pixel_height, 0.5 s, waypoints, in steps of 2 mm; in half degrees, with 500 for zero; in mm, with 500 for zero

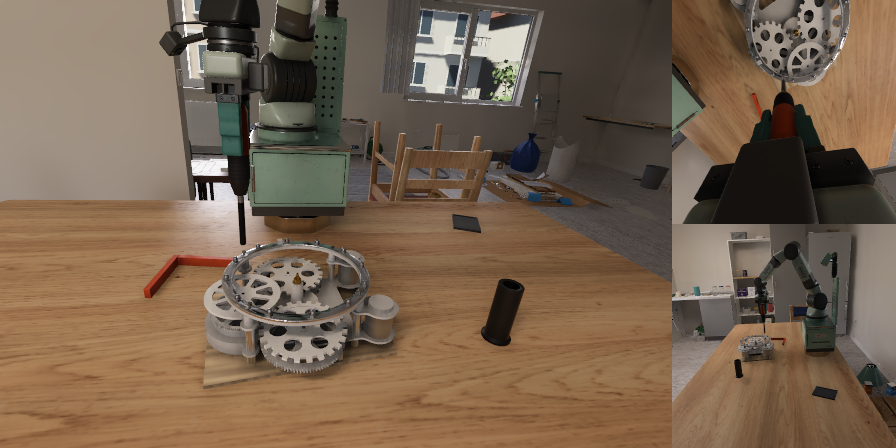R -144 104 520, 0 100 0, -1 0 -100, 33. Camera 1158, 2 40 92, 100 -6 0

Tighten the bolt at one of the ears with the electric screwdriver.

R236147524500500500467
